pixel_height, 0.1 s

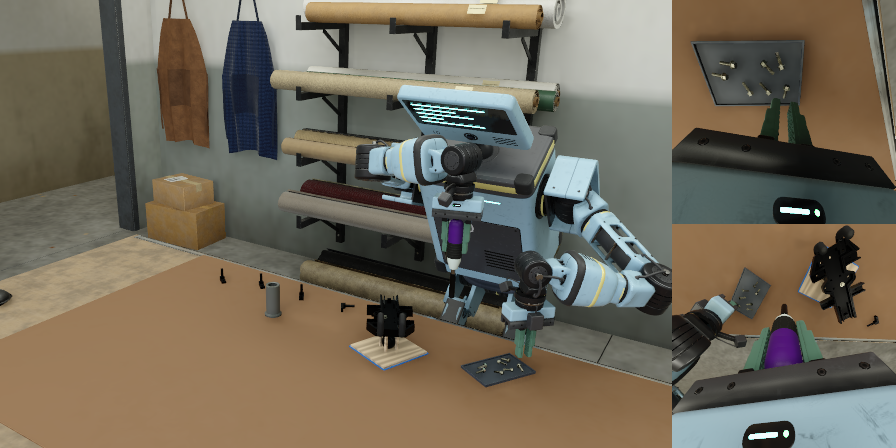R 285 529 1444, 0 100 -2, -95 0 31, 35. L 454 765 1382, 0 100 0, 98 0 21, 12. Base. Camera 822, 0 31 95, 100 -2 0

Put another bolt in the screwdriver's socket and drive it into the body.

R454245294500500500466 L522357038500500500508 B500500500
